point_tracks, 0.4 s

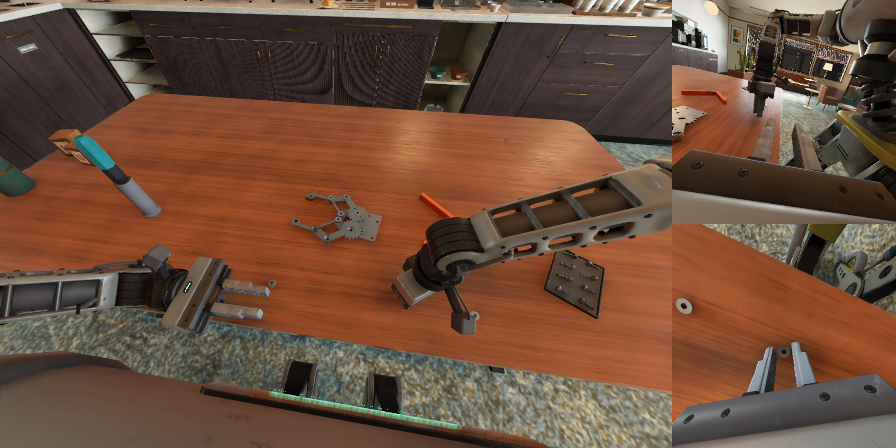R 159 157 468, 0 62 79, -89 36 -28, 23. L -127 125 362, 99 11 -8, -14 78 -61, 24. Base. Head 8 52. Camera 1242, 0 -61 -79
0: (430.3, 272.7, 0.374)
1: (419.2, 293.4, 0.474)
2: (402.8, 302.7, 0.462)
10: (186.9, 290.7, 0.372)
11: (251.4, 314.8, 0.348)
12: (261.0, 287.5, 0.375)
base: (0.000, 0.000, 0.000)
head: (0.138, 0.908)

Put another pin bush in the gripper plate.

0: (430.7, 272.3, 0.372)
1: (415.1, 295.6, 0.470)
2: (407.5, 300.0, 0.464)
10: (187.0, 290.7, 0.372)
11: (251.5, 314.8, 0.348)
12: (261.1, 287.6, 0.375)
head: (0.138, 0.907)
